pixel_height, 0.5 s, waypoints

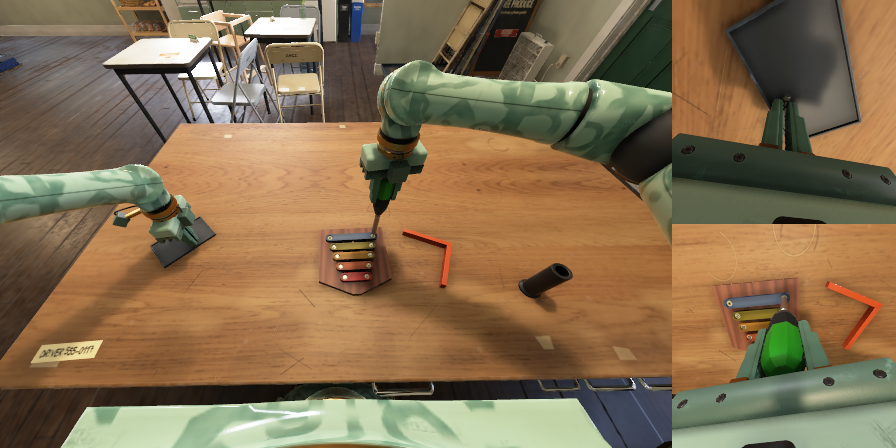R 104 359 350, -1 100 1, 98 1 19, 34. L -401 525 339, 0 100 0, -16 0 99, 5. Base. Camera 544, 0 80 60, 100 0 0

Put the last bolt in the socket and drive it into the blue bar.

R383195186500500500466 L187240019500500500502
